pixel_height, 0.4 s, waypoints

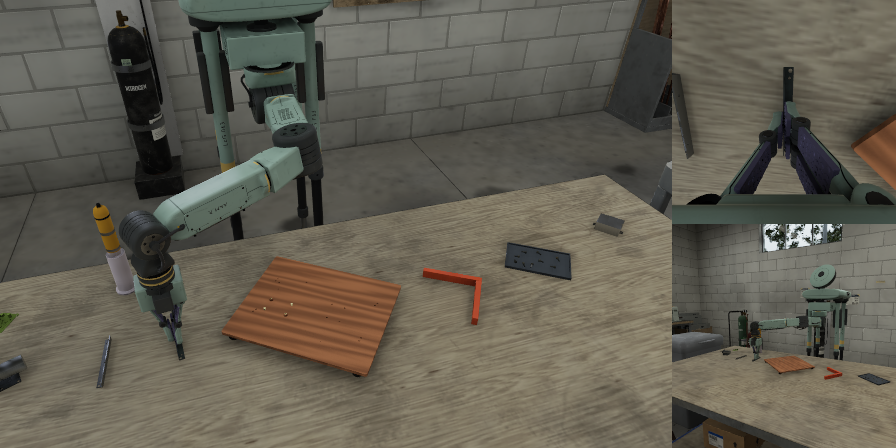R -340 756 688, 0 100 0, 92 0 38, 0. Base. Camera 779, -1 58 81, 100 1 0

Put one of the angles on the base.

R172326037500498500499
